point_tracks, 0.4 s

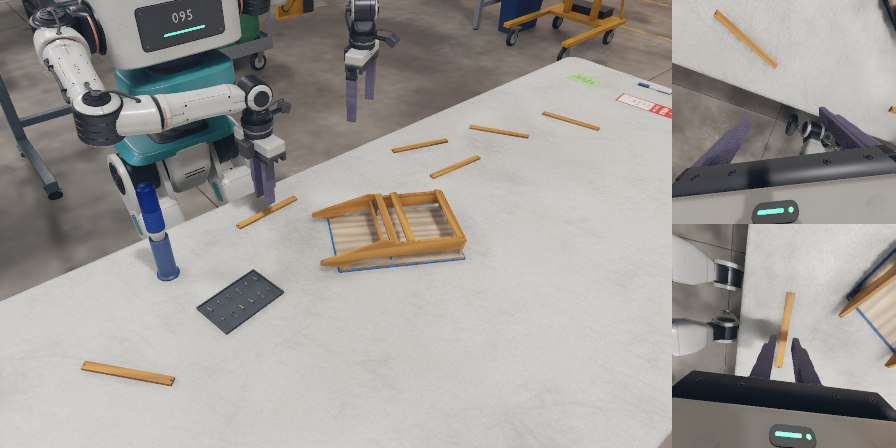R -168 -68 1276, 0 78 63, 67 46 -58, 28. L 67 -321 1471, 0 77 64, -38 59 -71, 128. Base. Camera 809, 0 -77 -63
0: (259.3, 150.2, 1.201)
1: (257.8, 189.8, 1.290)
2: (270.1, 198.6, 1.262)
10: (361.1, 62.2, 1.395)
11: (350.0, 116.9, 1.418)
12: (368.9, 93.3, 1.524)
base: (0.000, 0.000, 0.000)

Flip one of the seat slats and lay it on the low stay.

0: (260.3, 152.9, 1.207)
1: (259.0, 192.2, 1.296)
2: (271.2, 200.9, 1.268)
10: (361.4, 63.0, 1.402)
11: (350.6, 117.5, 1.426)
12: (369.1, 93.8, 1.531)
